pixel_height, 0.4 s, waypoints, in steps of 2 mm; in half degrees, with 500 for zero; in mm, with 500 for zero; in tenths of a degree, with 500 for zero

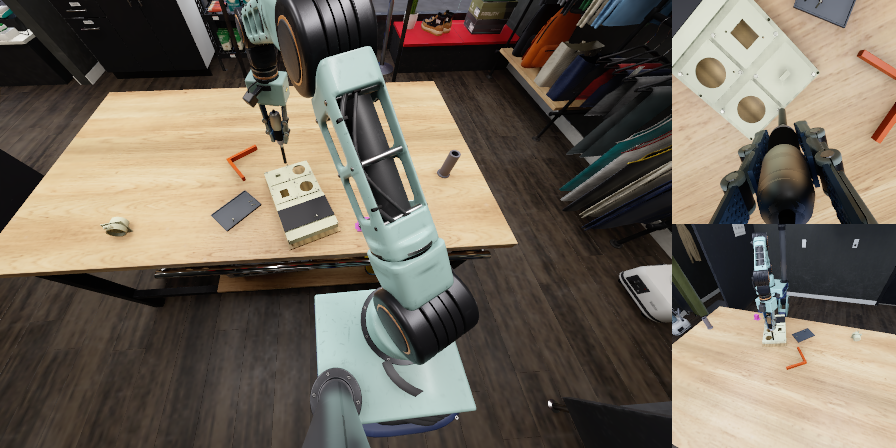R -184 482 609, -4 100 2, -99 -5 12, 30. Base. Camera 1426, 0 87 50, 100 0 0

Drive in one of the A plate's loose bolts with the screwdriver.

R279135470498511497489 B500500500
